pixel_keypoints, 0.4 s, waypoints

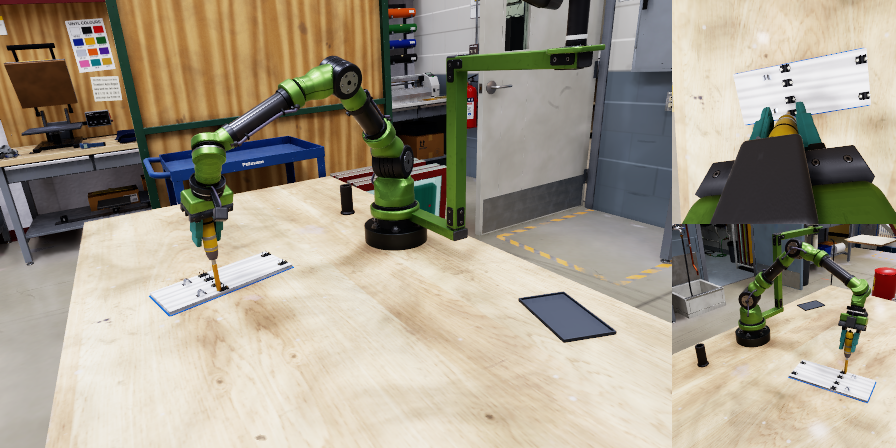R -283 27 1002, -19 76 62, 77 -28 58, 34. Camera 473, -8 -94 -33

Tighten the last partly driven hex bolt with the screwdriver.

R364459477363523499371517479
